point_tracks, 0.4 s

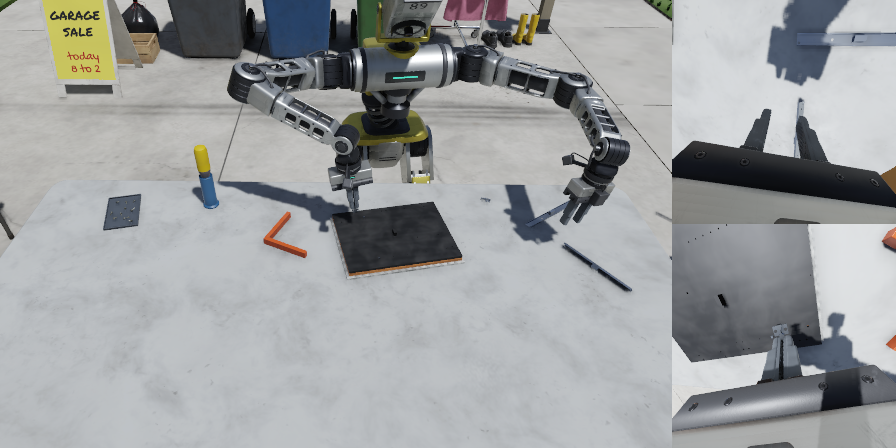R 50 -57 1406, 12 74 66, -98 21 -5, 2. L 619 -14 1327, -17 76 63, 92 -12 38, 36. Base. Camera 978, 0 -75 -66
0: (348.3, 167.4, 1.326)
1: (356.8, 201.5, 1.406)
2: (349.0, 203.2, 1.405)
10: (592.8, 180.7, 1.251)
11: (578.3, 216.5, 1.338)
12: (562.5, 218.9, 1.316)
base: (0.000, 0.000, 0.000)

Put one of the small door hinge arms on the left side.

0: (342.9, 168.6, 1.386)
1: (345.8, 202.4, 1.466)
2: (339.0, 203.2, 1.463)
10: (595.8, 195.2, 1.263)
11: (586.8, 227.1, 1.354)
12: (573.6, 234.8, 1.330)
